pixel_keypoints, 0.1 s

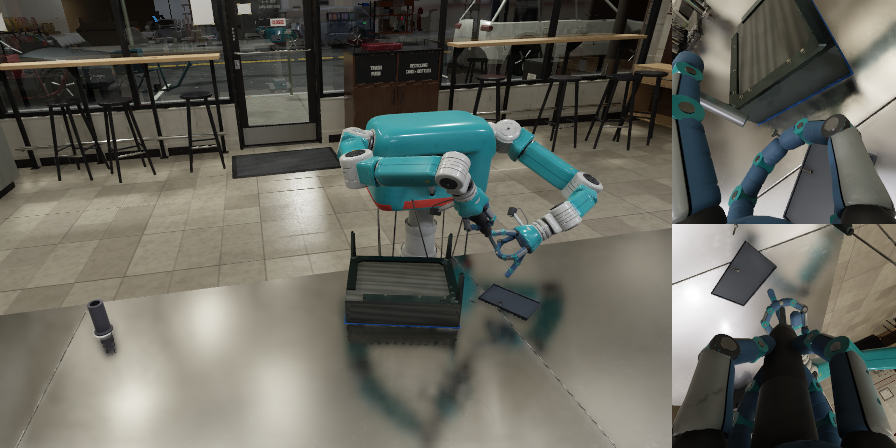R 381 -9 1145, 53 53 67, 55 -81 20, 25, tips 0 -19 122, 18 0 122, 0 19 122, -19 0 122. L 465 91 1258, -84 53 12, -15 -45 88, 0, tips 0 5 110, 83 0 118, 0 -5 111, -83 0 118. Base. Camera 793, -3 -89 -45

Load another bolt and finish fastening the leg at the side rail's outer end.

R628454500640500501646486498t499526484i467497477m498465474r535497474 L696512497657542498661547498t500498500i499500501m500506495r501500500 B500500500
